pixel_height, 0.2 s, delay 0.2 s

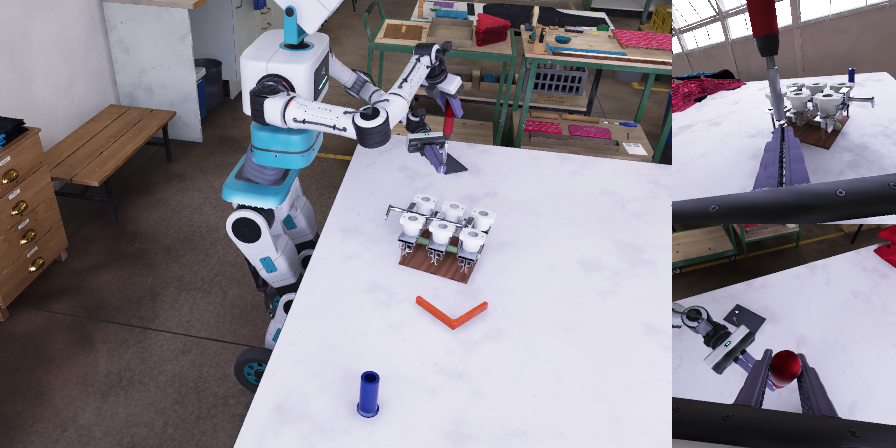R 369 712 1711, 44 79 43, 70 0 -72, 34. L 356 906 1711, 23 17 -96, -97 0 -23, 4. Base. Camera 1041, 1 55 83, 100 -2 0

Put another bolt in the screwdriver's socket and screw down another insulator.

R452110330500500500466 L440166141498500500496 B500500500
